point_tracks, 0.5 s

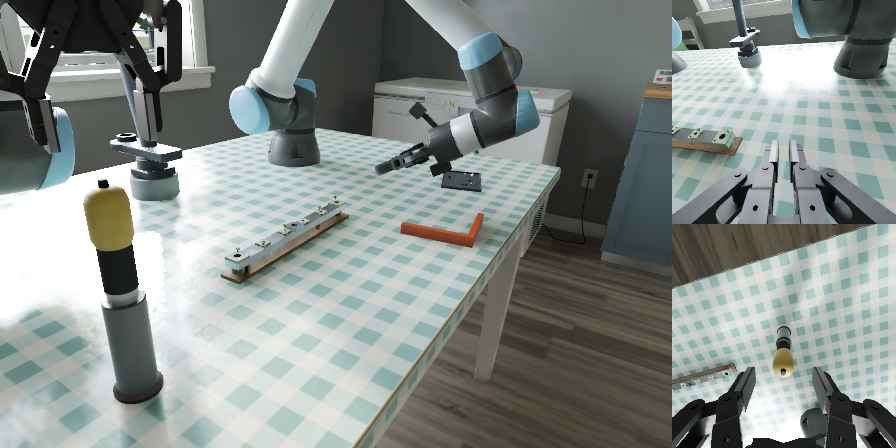R -178 -79 341, -3 92 40, -75 24 -62, 63. L 110 -121 950, -85 31 43, 36 -25 90, 11. Camera 342, 3 -92 -39
0: (66.1, -68.6, 0.293)
1: (152.8, 113.3, 0.366)
2: (34.8, 123.9, 0.315)
10: (441.8, 143.5, 0.899)
11: (389.3, 164.3, 0.964)
12: (385.5, 166.3, 0.936)

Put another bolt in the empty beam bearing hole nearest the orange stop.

0: (66.4, -68.8, 0.293)
1: (152.9, 113.2, 0.366)
2: (35.0, 123.8, 0.315)
10: (464.4, 119.1, 0.958)
11: (428.0, 157.1, 1.036)
12: (422.2, 157.8, 1.011)
